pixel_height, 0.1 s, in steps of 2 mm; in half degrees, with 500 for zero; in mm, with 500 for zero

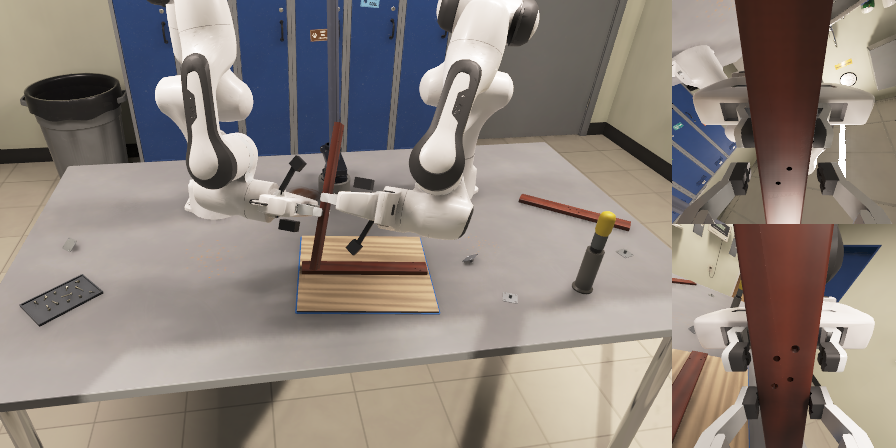R -21 585 936, 96 0 -29, -25 -50 -83, 40. L 3 557 945, -96 0 29, -25 -50 -83, 58. Camera 1576, 1 55 84, 100 -2 0

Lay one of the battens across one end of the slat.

R319211496500500500490 L330197510500500500500
